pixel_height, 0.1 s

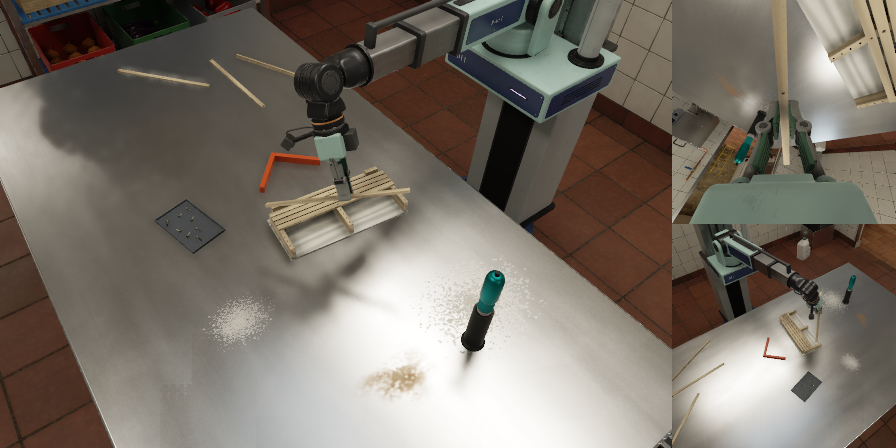R 18 797 791, 22 91 -34, 21 30 93, 11. Base. Camera 987, 0 75 66, 100 0 0

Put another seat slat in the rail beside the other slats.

R346185174520475519496
